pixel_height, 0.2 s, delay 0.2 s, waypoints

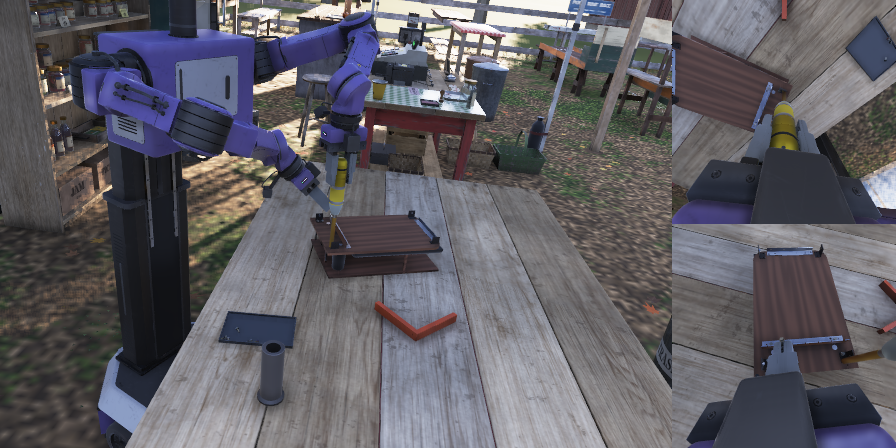R 30 548 1206, 70 71 11, 31 -17 -94, 2. L 50 427 1093, 0 100 -1, -88 0 -48, 34. Base. Camera 685, 4 45 89, 100 -10 0

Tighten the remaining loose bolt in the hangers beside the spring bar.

R359209121519512498498 L338179254501500500467 B500500501
